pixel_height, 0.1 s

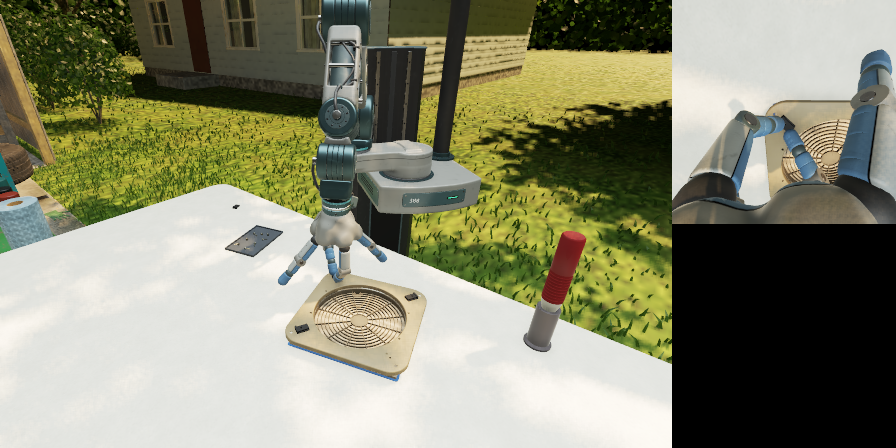R -3 473 665, -1 100 4, 37 4 -93, 6, tips 0 -12 157, 118 0 143, 0 12 157, -121 0 141. Base. Camera 523, 0 47 88, 100 0 0

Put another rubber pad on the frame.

R335271049500500500505t500499501i506500495m500503501r496500497 B500500500
